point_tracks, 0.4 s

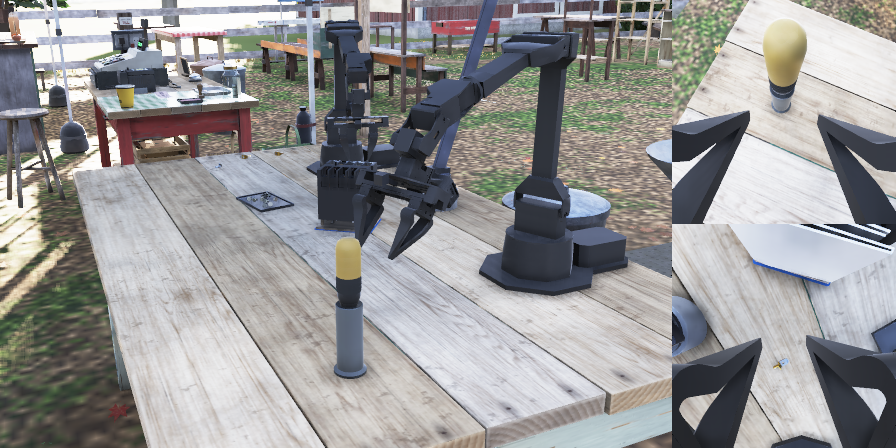R 57 -164 1758, 3 98 21, -100 3 -3, 40. L 61 32 1013, -37 93 -7, -69 -22 69, 62. Camera 525, -2 -95 -31
0: (356.7, 108.7, 1.733)
1: (369.7, 156.9, 1.759)
2: (345.6, 157.7, 1.757)
10: (407.5, 168.6, 1.022)
11: (357.0, 238.7, 1.041)
12: (398.4, 252.5, 0.985)

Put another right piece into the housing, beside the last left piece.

0: (360.8, 124.3, 1.791)
1: (373.8, 170.0, 1.828)
2: (349.1, 171.4, 1.819)
